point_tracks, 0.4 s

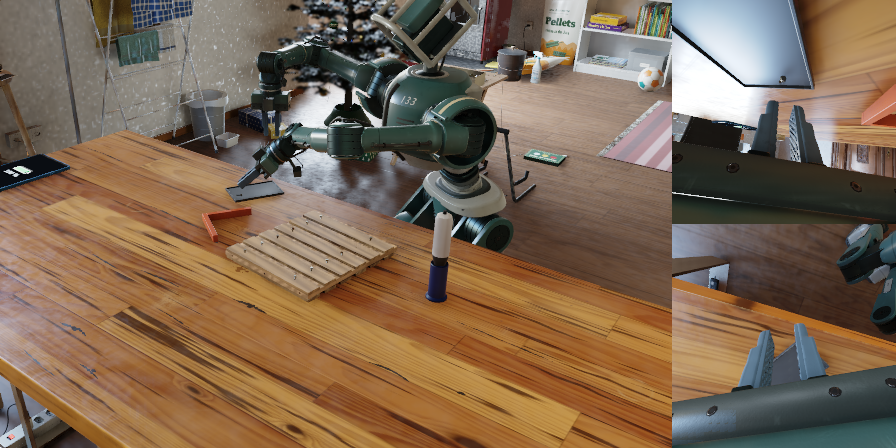R -194 -280 2080, -1 89 45, 99 6 -9, 23. L -262 -118 1942, -76 59 28, 0 44 -90, 14. Base. Camera 1592, 2 -89 -45
0: (269.6, 91.7, 2.027)
1: (263.8, 130.2, 2.082)
2: (277.8, 130.9, 2.078)
10: (273.3, 155.2, 1.908)
11: (241.5, 183.5, 1.927)
12: (242.9, 179.0, 1.957)
base: (0.000, 0.000, 0.000)

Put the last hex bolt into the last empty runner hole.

0: (269.6, 91.8, 2.027)
1: (263.8, 130.3, 2.082)
2: (277.8, 130.9, 2.078)
10: (272.6, 161.0, 1.919)
11: (240.2, 188.4, 1.937)
12: (241.6, 183.8, 1.968)
